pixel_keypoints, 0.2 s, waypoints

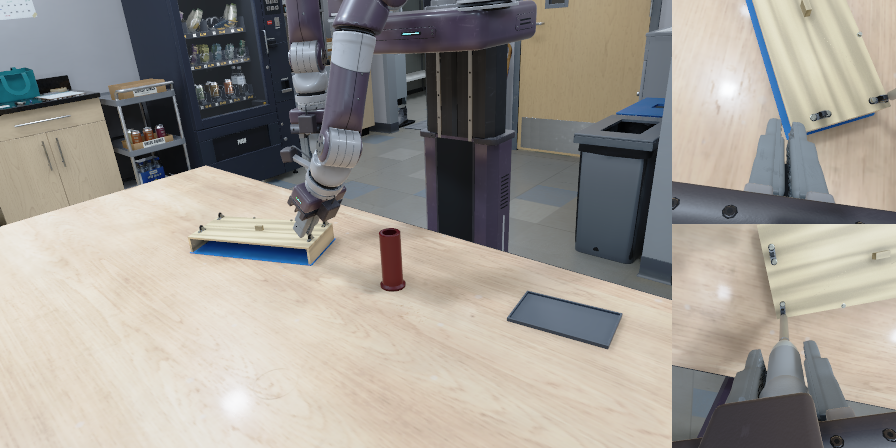R -36 -129 1104, 9 92 37, -92 -6 38, 36. L -65 7 1011, -32 61 73, 73 -33 59, 8. Base. Camera 487, -10 -92 -39

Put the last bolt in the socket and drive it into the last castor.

R476327500486410506478410494 L484445500473499502460508498 B500500500
